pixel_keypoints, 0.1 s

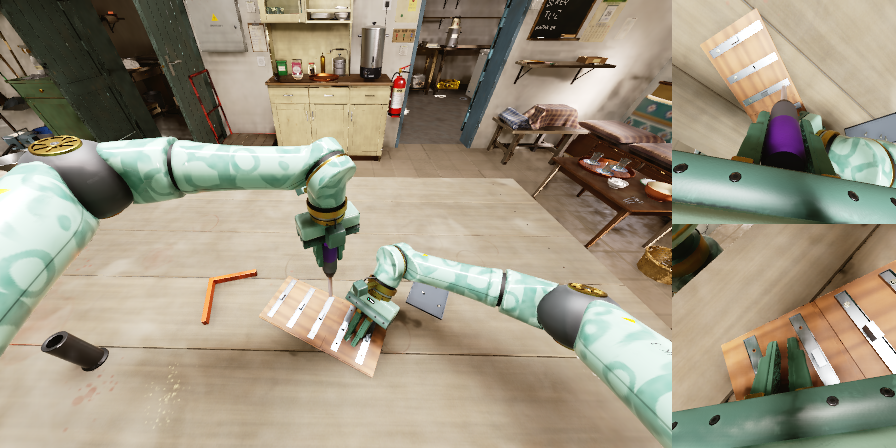R 39 268 527, -47 88 8, -76 -45 48, 10. L -14 70 480, 1 74 68, 91 -28 30, 33. Base. Camera 1339, 0 -73 -68

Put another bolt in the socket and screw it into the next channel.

R540605504520676505510663505 L491483499502541496483551502 B500500500
